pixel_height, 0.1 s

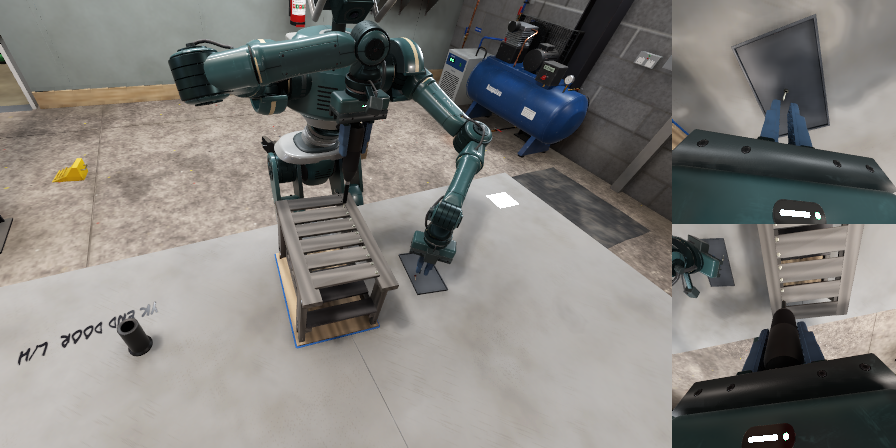R 74 361 626, 0 100 0, -91 0 -42, 37. L 324 704 578, 1 100 0, 95 -1 -30, 12. Base. Camera 735, 7 69 72, 99 -10 0

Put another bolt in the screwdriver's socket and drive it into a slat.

R352148373500500500464 L422268032 B500500500
